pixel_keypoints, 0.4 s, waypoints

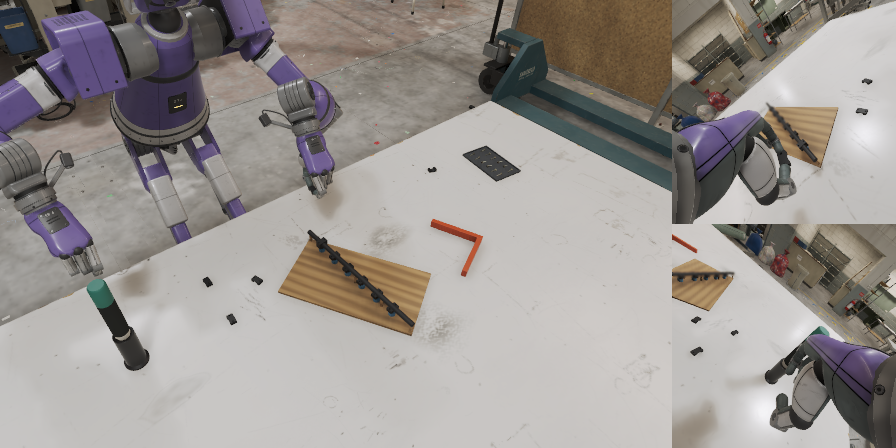R -461 80 873, -1 72 69, 73 48 -48, 19, tips 16 23 106, 17 70 107, 6 43 74, -10 40 66. L -51 -75 1098, 0 72 69, -48 -61 63, 9, tips 17 -30 106, 18 -64 107, 6 -45 63, -10 -44 55. Base. Camera 1596, 1 -72 -69

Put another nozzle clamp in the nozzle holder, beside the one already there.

R230493500250553502261571499i500500500m500500500r500500500 L479405486480464485480472489t500495498i501506497m500500500r500500500 B500500500
